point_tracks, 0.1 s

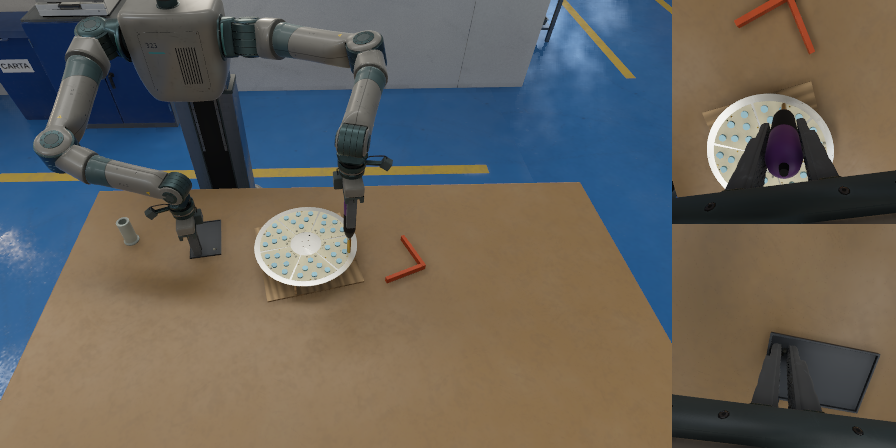R -430 79 1410, 0 68 74, -22 -72 66, 9. L 37 -17 1237, -1 67 74, 11 73 -67, 35. Base. Camera 1109, 0 -67 -74
0: (187.0, 222.3, 1.322)
1: (196.5, 252.1, 1.400)
2: (196.3, 245.0, 1.420)
10: (350.0, 184.2, 1.149)
11: (350.0, 224.2, 1.219)
12: (347.3, 209.5, 1.256)
base: (0.000, 0.000, 0.000)

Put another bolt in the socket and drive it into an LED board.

0: (187.1, 222.6, 1.323)
1: (196.6, 252.4, 1.402)
2: (196.4, 245.2, 1.421)
10: (350.0, 184.1, 1.148)
11: (349.2, 219.3, 1.230)
12: (348.2, 213.9, 1.244)
